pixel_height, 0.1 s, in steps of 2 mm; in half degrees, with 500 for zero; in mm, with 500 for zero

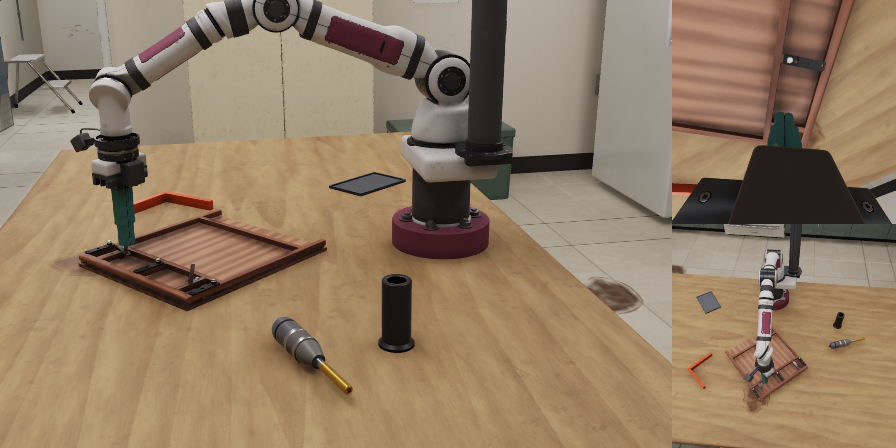R -355 441 1231, -2 100 2, -58 0 -82, 0. Camera 1254, -1 33 95, 100 2 0

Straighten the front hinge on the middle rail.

R123235408498508497500
